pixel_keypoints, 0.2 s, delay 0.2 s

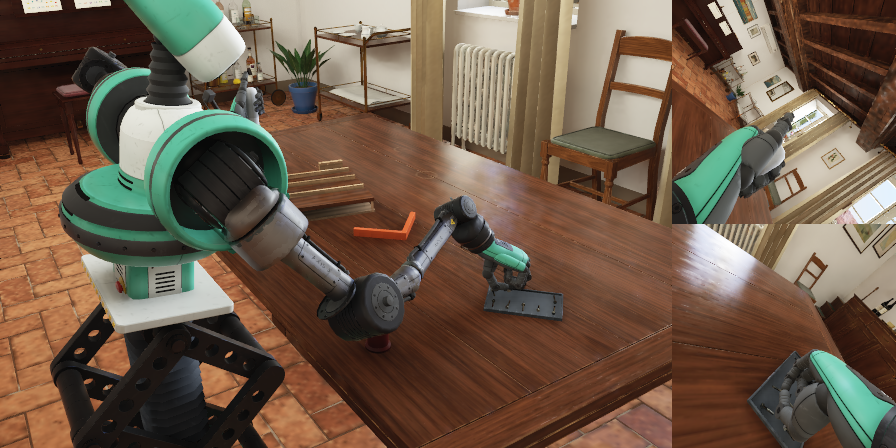R 350 140 1334, 10 91 41, 99 -9 -5, 0, tips 17 42 106, 19 54 108, 6 45 64, -10 43 56, -22 41 51. L -183 -365 1804, 89 -41 18, 37 45 -81, 0, tips 68 -94 79, 21 -36 79, 5 -30 68, -11 -28 65, -27 -34 70. Base. Camera 706, -4 -91 -41

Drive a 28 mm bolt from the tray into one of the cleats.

R669517500665597499674596499t503514491i504485489m500501499r500500500l501500501 L396325496437302495435299496t496499502i501499494m500498494r500498495l500500496 B500500500
